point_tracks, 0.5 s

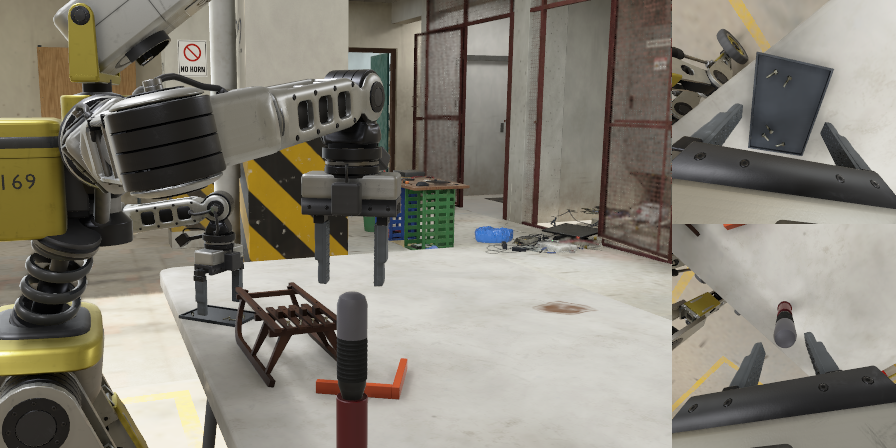R 18 60 862, 0 99 16, 98 3 -19, 56. L -248 168 1543, -1 99 16, 47 -14 87, 110. Base. Camera 447, 0 -99 -16
0: (350.9, 172.7, 0.843)
1: (319.4, 271.4, 0.869)
2: (381.9, 274.3, 0.855)
10: (218.2, 246.7, 1.524)
11: (237.1, 294.7, 1.600)
12: (200.0, 309.0, 1.487)
base: (0.000, 0.000, 0.000)

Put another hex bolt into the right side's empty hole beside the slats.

0: (350.9, 172.7, 0.843)
1: (319.4, 271.4, 0.869)
2: (382.0, 274.3, 0.855)
10: (222.2, 231.0, 1.515)
11: (245.6, 280.3, 1.585)
12: (193.9, 290.3, 1.500)
